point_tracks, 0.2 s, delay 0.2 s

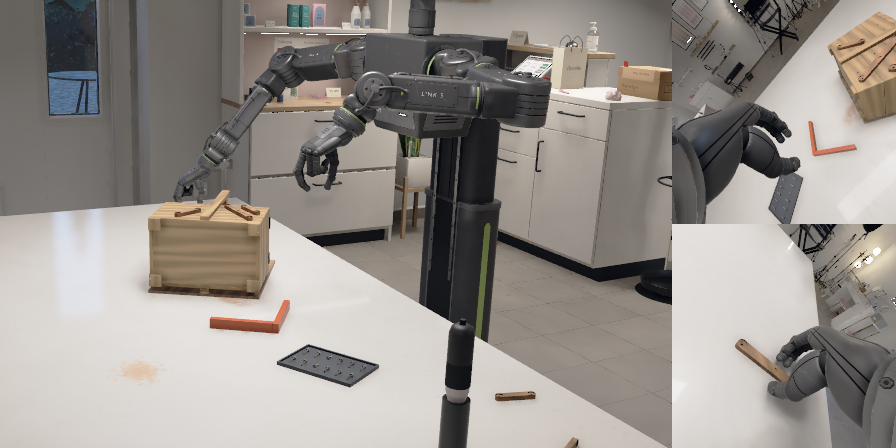R -416 -52 2473, -4 96 26, -97 3 -24, 28, tips 12 19 105, 20 60 105, 6 60 105, -8 34 56, -18 33 50. L -36 -74 1622, -4 97 25, 95 -4 32, 28, tips 12 -19 104, 20 -60 105, 6 -60 105, -8 -33 55, -18 -33 50. Base. Camera 622, 4 -97 -26
0: (189.1, 163.3, 2.442)
1: (197.8, 204.5, 2.479)
2: (180.6, 204.8, 2.467)
3: (0.012, 0.019, 0.105)
4: (0.020, 0.060, 0.105)
5: (0.006, 0.060, 0.105)
6: (-0.008, 0.034, 0.056)
7: (-0.018, 0.033, 0.050)
10: (318.2, 119.6, 1.592)
11: (328.2, 183.2, 1.630)
12: (303.6, 184.0, 1.614)
13: (0.012, -0.019, 0.104)
14: (0.020, -0.060, 0.105)
15: (0.006, -0.060, 0.105)
16: (-0.008, -0.033, 0.055)
17: (-0.018, -0.033, 0.050)
base: (0.000, 0.000, 0.000)

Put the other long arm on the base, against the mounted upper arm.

0: (189.0, 164.3, 2.443)
1: (197.6, 205.5, 2.480)
2: (180.6, 205.8, 2.468)
6: (-0.008, 0.034, 0.055)
7: (-0.018, 0.033, 0.049)
10: (318.3, 119.6, 1.592)
11: (328.3, 183.2, 1.630)
12: (303.6, 183.9, 1.615)
14: (0.020, -0.059, 0.105)
